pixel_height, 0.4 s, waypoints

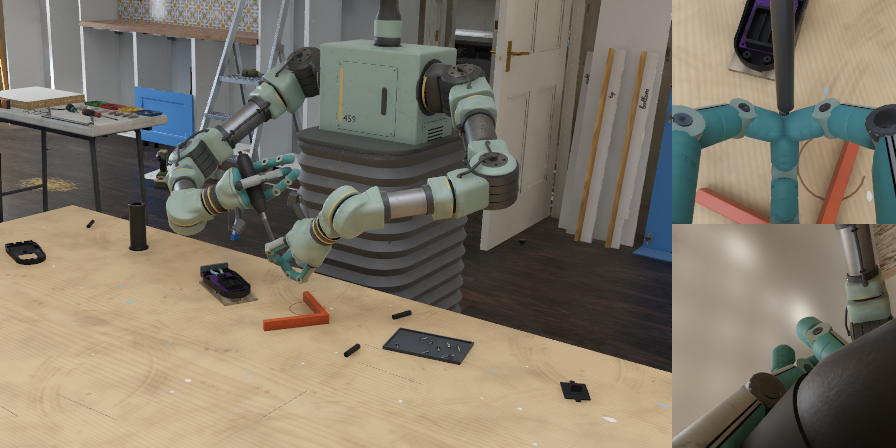R -89 407 1707, 87 -46 -20, 34 24 91, 25, tips 0 27 134, 12 12 155, -16 8 155. L -92 588 1655, -54 63 56, 41 -38 83, 0, tips 0 8 132, 6 -4 132, -6 -3 131. Base. Camera 689, 1 29 96, 100 -3 0

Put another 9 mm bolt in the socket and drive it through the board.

R285164291504500503502t503508493i500497501m502495499 L281263101t500497498i497502497m503501498 B500500500
